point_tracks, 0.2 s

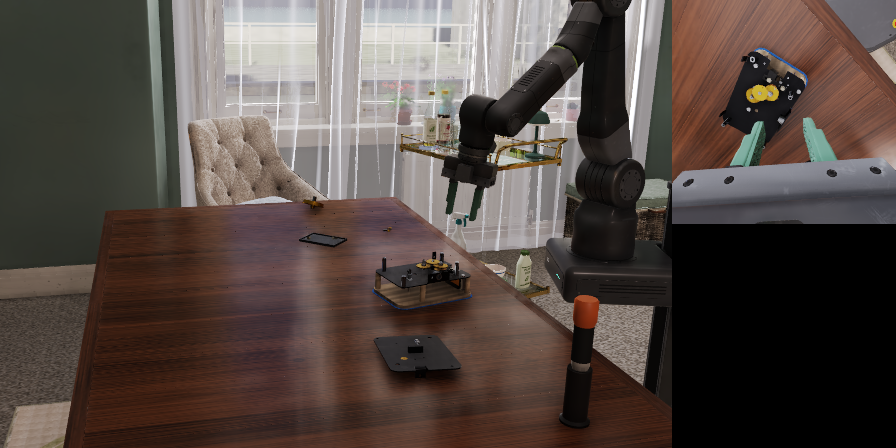R 280 -27 1713, -14 94 30, 86 27 -43, 45. Base. Camera 1403, 1 -96 -27
0: (471.0, 159.1, 1.677)
1: (446.9, 207.2, 1.727)
2: (474.0, 214.8, 1.699)
base: (0.000, 0.000, 0.000)

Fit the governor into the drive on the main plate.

0: (464.8, 158.8, 1.724)
1: (441.9, 204.9, 1.778)
2: (464.9, 213.1, 1.746)
